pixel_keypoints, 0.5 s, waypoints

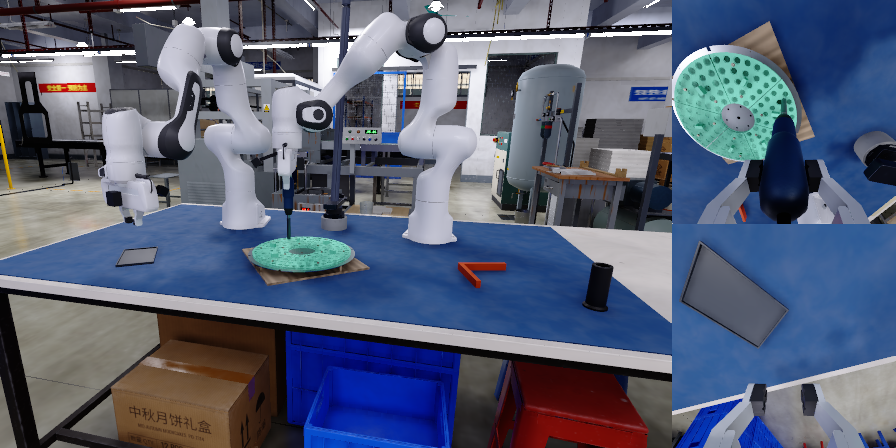R -542 -11 1021, -2 97 24, 84 14 -52, 30. L -150 -124 1187, -2 97 23, -3 -23 97, 36. Camera 380, 1 -97 -24

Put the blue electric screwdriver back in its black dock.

R292425500 L454365488455423485454426493
